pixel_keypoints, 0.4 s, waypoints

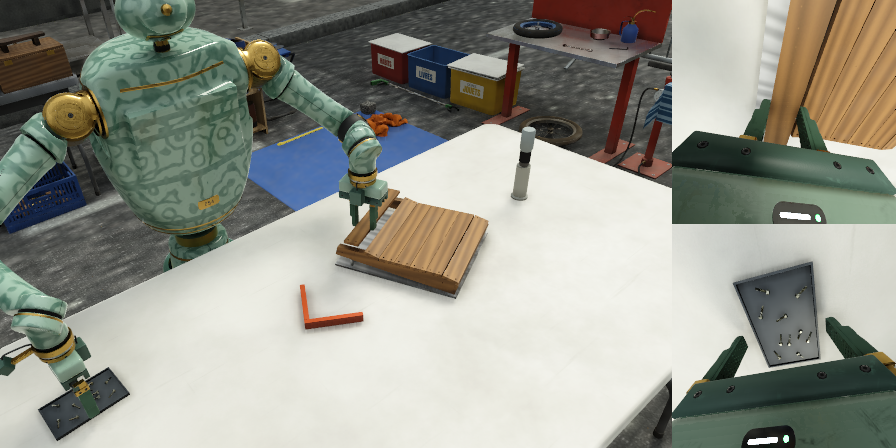R -502 330 1088, 7 82 57, -69 -38 62, 110. L 71 -4 1395, 5 82 56, 89 22 -40, 38. Base. Camera 893, -6 -82 -57

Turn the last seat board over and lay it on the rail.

L527437504536501506520495503
